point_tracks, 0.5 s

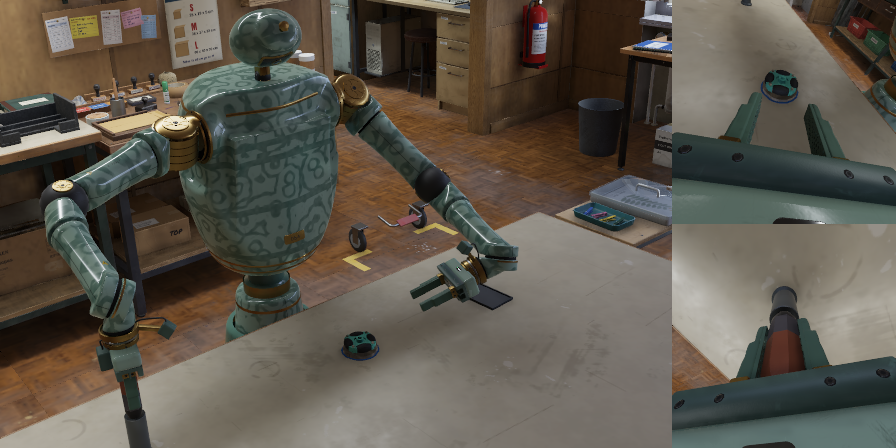R -376 318 1519, 6 91 42, 39 37 -85, 31. L 192 170 1866, -89 45 -9, -28 -38 88, 50. Base. Camera 1797, -4 -91 -41
0: (120.3, 340.2, 1.469)
1: (128.6, 387.9, 1.540)
2: (133.6, 403.1, 1.497)
10: (466.1, 273.8, 1.877)
11: (414.2, 291.2, 1.897)
12: (425.8, 305.3, 1.835)
base: (0.000, 0.000, 0.000)

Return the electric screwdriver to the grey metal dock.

0: (120.4, 340.8, 1.470)
1: (127.4, 384.9, 1.552)
2: (134.8, 407.6, 1.487)
10: (466.1, 273.7, 1.877)
11: (414.2, 291.0, 1.897)
12: (425.8, 305.2, 1.835)
